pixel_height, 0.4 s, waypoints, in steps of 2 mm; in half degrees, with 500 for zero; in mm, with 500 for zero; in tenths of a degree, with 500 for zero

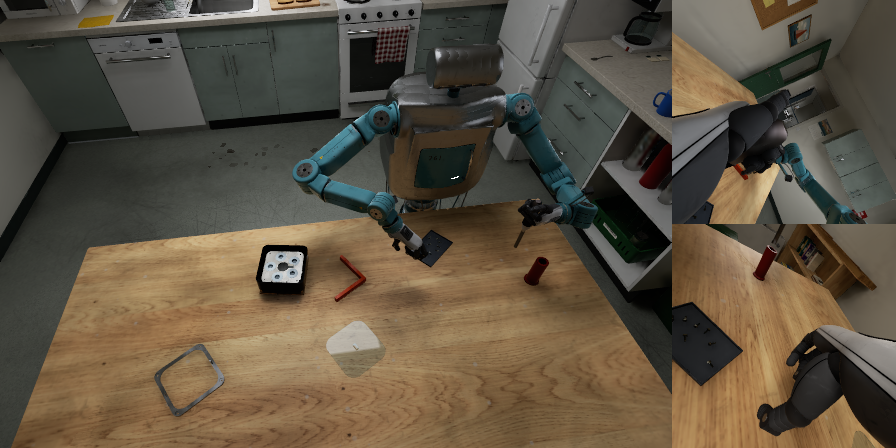R 214 1038 789, 3 100 8, 82 2 -57, 37, tips 16 8 121, 16 77 109, 7 43 74. L 504 804 807, -80 -32 51, 57 -12 82, 0, tips 65 -96 78, 20 -30 72, 5 -30 63. Base. Camera 1902, -2 75 67, 100 3 0

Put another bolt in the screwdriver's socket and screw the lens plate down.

R424248418507448499476t501517485i502486499m500500500 L513197548500501499500t499501501i501498493m501496495 B500500500
